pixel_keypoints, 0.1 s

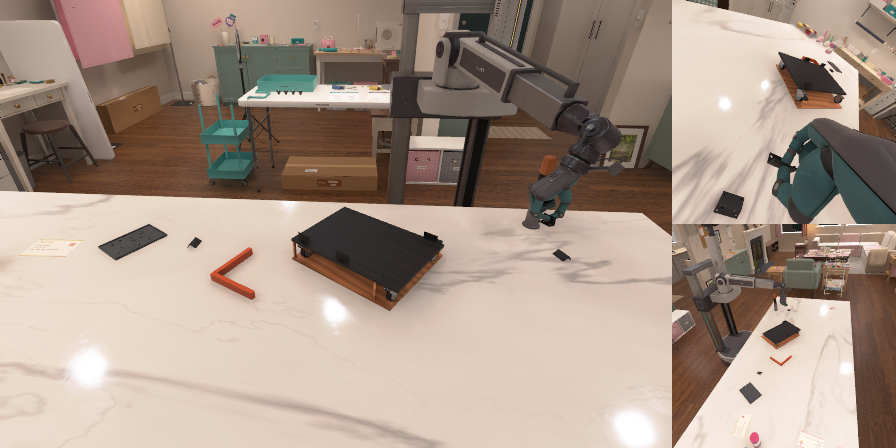R 533 -5 931, 14 89 42, -99 15 1, 0, tips 18 40 104, 21 52 102, 6 33 73, -8 29 66, -17 31 59. Base. Camera 573, -1 -86 -52

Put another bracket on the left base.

R691428498692495496684497494t500504498i500497498m500500500r500500498l500500501
